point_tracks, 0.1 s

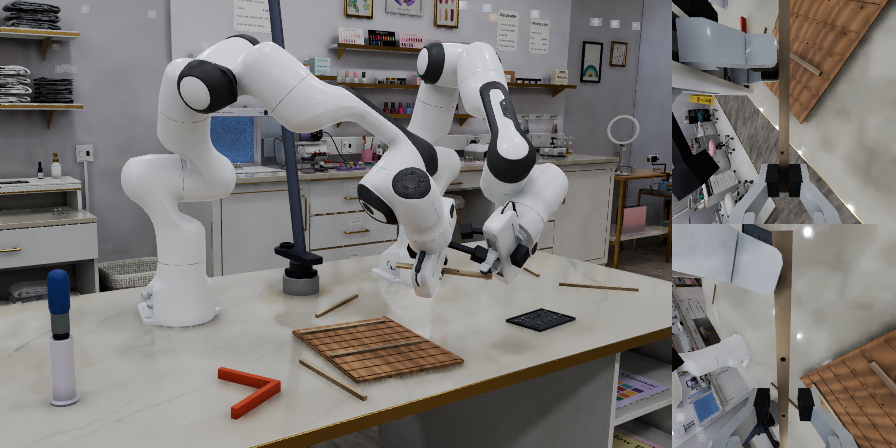R 222 91 1448, 30 58 75, -33 81 -49, 24. L 312 97 1424, -62 72 -32, 31 59 74, 7. Camera 509, 1 -98 -17
0: (428.6, 233.6, 1.357)
1: (442.7, 257.5, 1.459)
2: (437.5, 274.9, 1.437)
10: (516.1, 227.8, 1.463)
11: (486.4, 273.2, 1.435)
12: (484.4, 266.0, 1.414)

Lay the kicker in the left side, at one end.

0: (428.9, 233.2, 1.358)
1: (441.4, 262.2, 1.453)
2: (439.0, 270.1, 1.443)
10: (516.1, 227.7, 1.463)
11: (486.1, 272.1, 1.432)
12: (484.7, 266.8, 1.417)
